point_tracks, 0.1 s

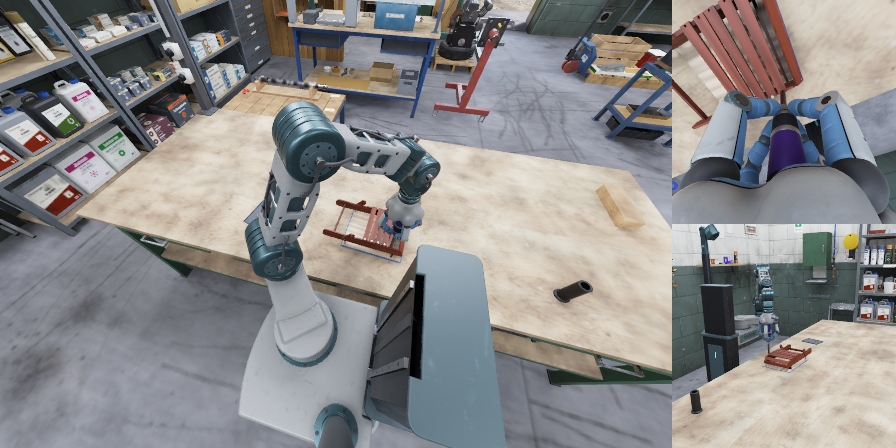R 199 22 730, 3 59 81, 5 80 -59, 20, tips 0 -20 155, 20 0 156, 0 19 155, -20 0 154. Base. Head -75 54. Camera 774, 0 -59 -81
0: (404.4, 205.5, 0.633)
1: (394.9, 224.7, 0.741)
2: (397.5, 234.7, 0.718)
3: (0.000, -0.020, 0.155)
4: (0.020, 0.000, 0.156)
5: (0.000, 0.019, 0.155)
6: (-0.020, 0.000, 0.154)
base: (0.000, 0.000, 0.000)
head: (-1.310, 0.942)

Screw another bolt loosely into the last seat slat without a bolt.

0: (404.3, 205.8, 0.635)
1: (395.3, 226.9, 0.739)
2: (396.9, 233.1, 0.724)
3: (0.000, 0.006, 0.139)
4: (-0.017, -0.011, 0.129)
5: (0.000, -0.008, 0.138)
6: (0.017, -0.010, 0.127)
